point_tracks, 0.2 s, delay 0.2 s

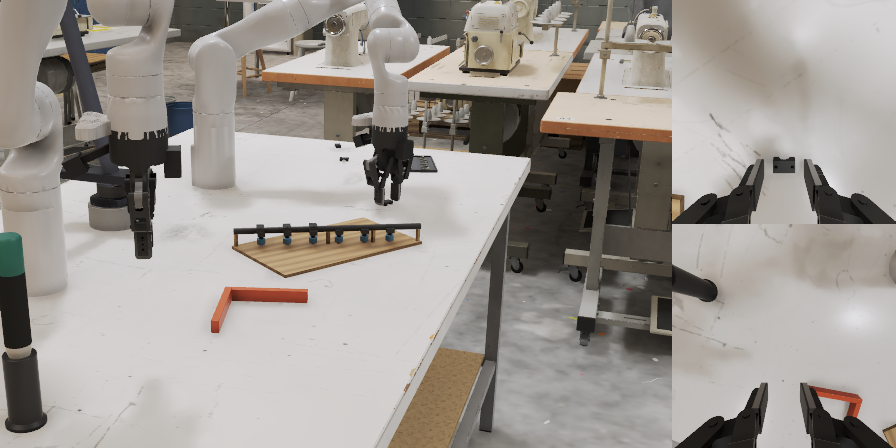R -255 16 1206, -1 95 31, -15 -30 94, 34. L 110 -68 1938, -2 95 31, 71 -21 67, 42. Camera 1326, 1 -95 -31
0: (138.0, 146.5, 1.170)
1: (141.8, 241.4, 1.181)
2: (143.8, 228.5, 1.232)
10: (388.7, 135.8, 1.901)
11: (396.5, 188.2, 1.959)
12: (376.8, 193.7, 1.917)

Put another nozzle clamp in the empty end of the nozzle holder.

0: (137.9, 146.5, 1.170)
1: (141.7, 241.4, 1.181)
2: (143.8, 228.5, 1.232)
10: (388.7, 136.0, 1.902)
11: (391.9, 189.6, 1.950)
12: (381.7, 192.4, 1.928)
